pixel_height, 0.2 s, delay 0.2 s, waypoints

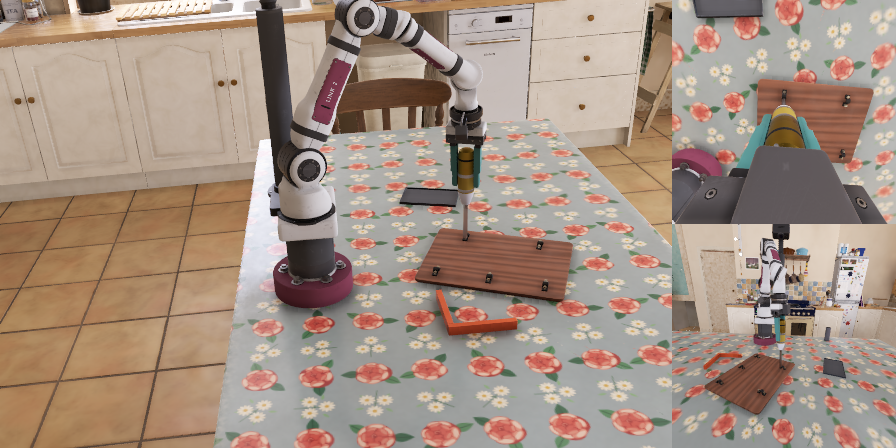R 249 656 1451, 3 100 6, 93 0 -36, 36. Camera 819, -3 46 89, 100 7 0

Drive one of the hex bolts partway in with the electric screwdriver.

R465181160500500500490
